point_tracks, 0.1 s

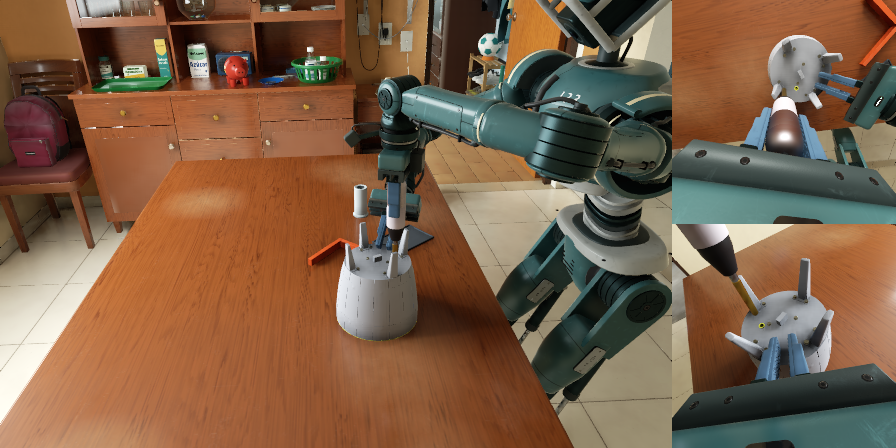R 106 41 1085, -28 87 -40, -94 -15 32, 13. L 116 -34 941, 3 88 48, 35 -46 82, 36. Base. Camera 716, -3 -88 -48
0: (396.5, 195.3, 1.133)
1: (391.1, 243.3, 1.079)
2: (376.6, 240.8, 1.090)
10: (398.0, 144.3, 0.884)
11: (399.8, 198.6, 0.964)
12: (392.6, 211.3, 0.918)
base: (0.000, 0.000, 0.000)

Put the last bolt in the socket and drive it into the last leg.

0: (396.1, 196.4, 1.134)
1: (390.8, 244.7, 1.082)
2: (376.3, 242.2, 1.092)
10: (397.8, 146.4, 0.885)
11: (397.4, 204.3, 0.951)
12: (394.8, 209.0, 0.934)
